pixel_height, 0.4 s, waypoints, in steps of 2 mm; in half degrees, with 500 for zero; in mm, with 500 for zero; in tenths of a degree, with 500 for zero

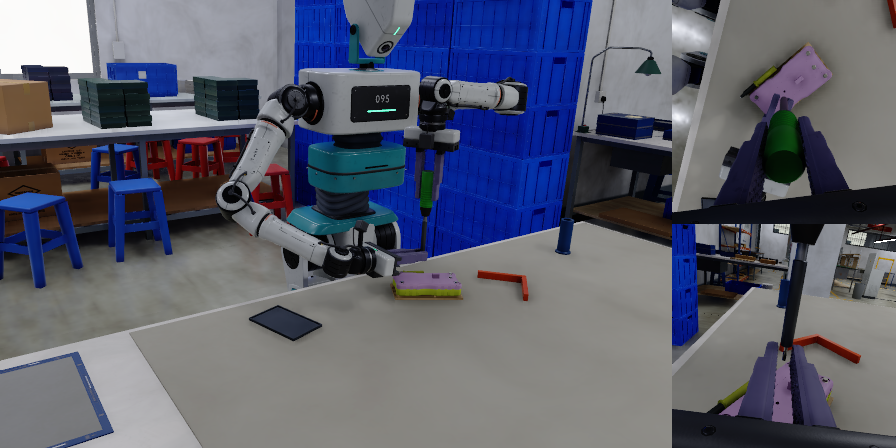R 231 532 1411, 83 11 54, 55 0 -84, 14. L 239 370 1414, 0 100 0, 88 0 -47, 32. Base. Camera 1401, 1 31 95, 100 -3 0

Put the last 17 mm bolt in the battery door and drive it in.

R417254434 L426193516500500500468 B500500500
